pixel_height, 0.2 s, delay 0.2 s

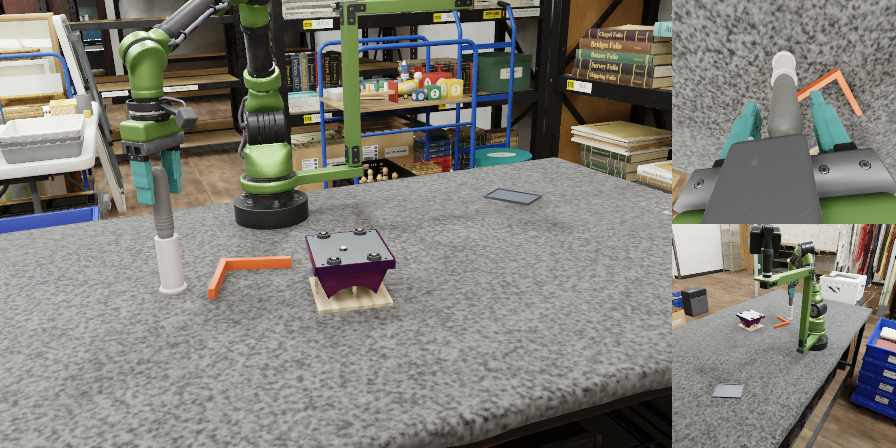R -305 287 997, -2 100 1, 44 0 90, 56. Camera 467, -1 34 94, 100 4 0

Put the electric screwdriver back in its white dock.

R153141264
